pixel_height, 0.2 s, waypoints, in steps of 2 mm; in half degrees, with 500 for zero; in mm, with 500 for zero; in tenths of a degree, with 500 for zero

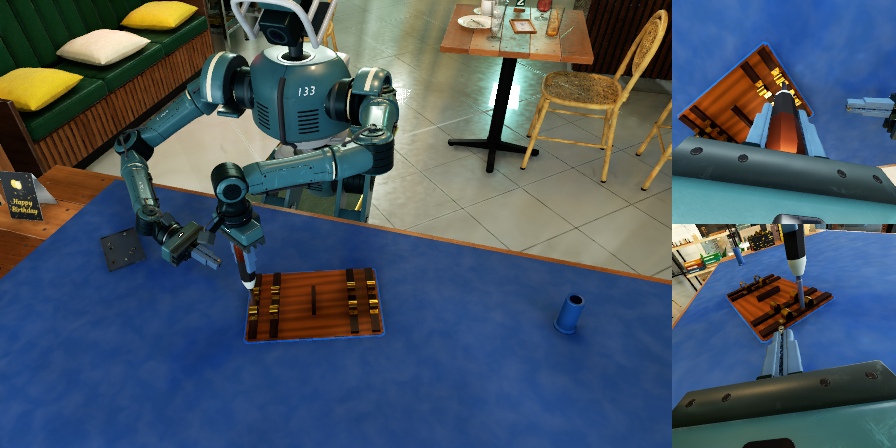R -319 840 861, 84 29 -45, -47 -1 -88, 2. L -218 742 761, 0 100 -1, -70 0 71, 30. Base. Camera 1663, -2 64 76, 100 3 0

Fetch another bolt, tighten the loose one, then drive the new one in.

R215262411500500500499 L245262458500500500470 B500500500
